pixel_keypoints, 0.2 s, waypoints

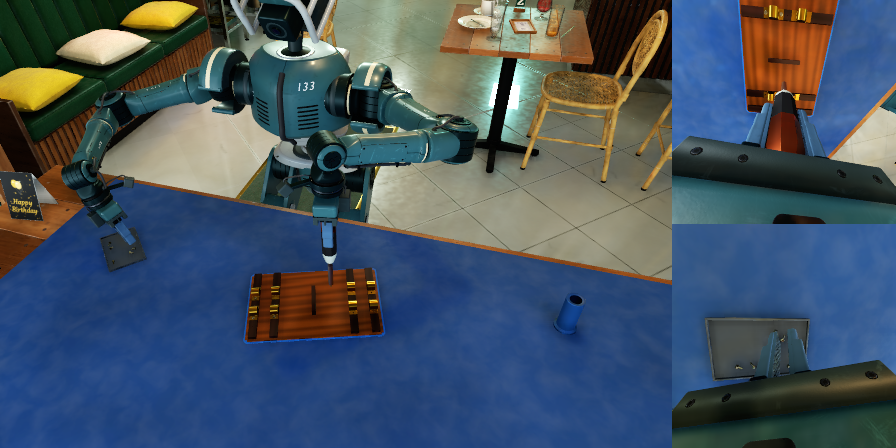R -547 38 1307, 33 75 58, 67 25 -70, 12. L -14 24 1047, 2 76 64, 10 -64 76, 30. Base. Camera 1663, -3 -76 -64

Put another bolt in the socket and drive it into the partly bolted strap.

R260462510277511513285516517 L508455496509518485508528507 B500500500
